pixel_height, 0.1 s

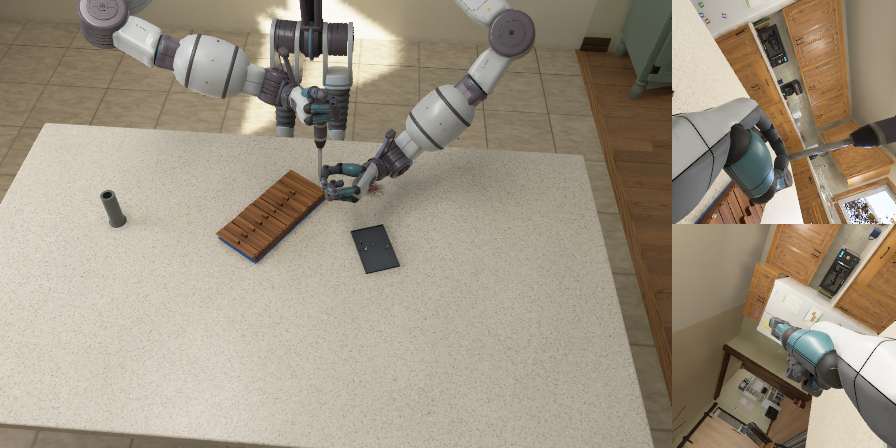R 44 962 1139, 97 -14 -19, -20 -11 -97, 0, tips 87 116 98, 32 47 84, 7 44 74. L -34 1193 1121, -98 -18 -7, -6 -7 100, 0, tips 24 -49 133, 28 -64 136, 9 -55 86. Base. Camera 1376, 1 77 63, 100 -1 0

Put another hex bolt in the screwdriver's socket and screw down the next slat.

R351106414500500501500t497502500i501501496m500503497 L318179183t500498499i500501500m500500500 B500500500
